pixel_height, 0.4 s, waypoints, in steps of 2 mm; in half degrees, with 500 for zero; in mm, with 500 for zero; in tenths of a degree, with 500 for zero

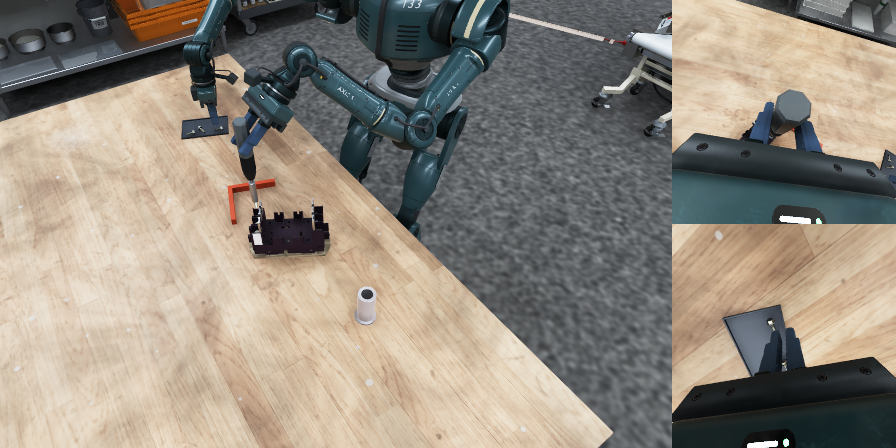R -379 835 1185, 4 100 -6, 21 -6 -98, 8. L -199 595 755, -60 69 -40, -55 0 84, 29. Base. Camera 1654, 0 75 67, 100 0 0

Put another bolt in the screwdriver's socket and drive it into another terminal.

R213119402506491505501 L241143530500500500471
